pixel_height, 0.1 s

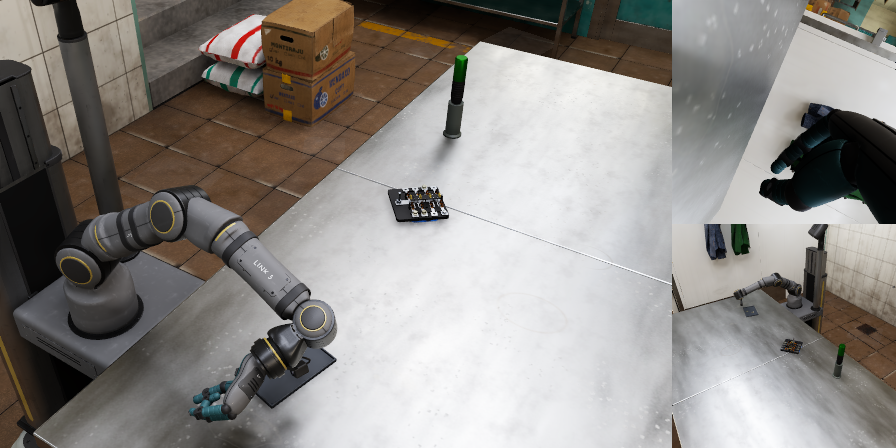R -200 880 691, -89 44 13, -15 0 -99, 3, tips 13 28 105, 13 50 106, 6 37 62. Base. Camera 949, 1 61 79, 100 -1 0

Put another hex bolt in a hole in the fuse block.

R197402073500500500501t500499500i500500500m500500500 B500500500
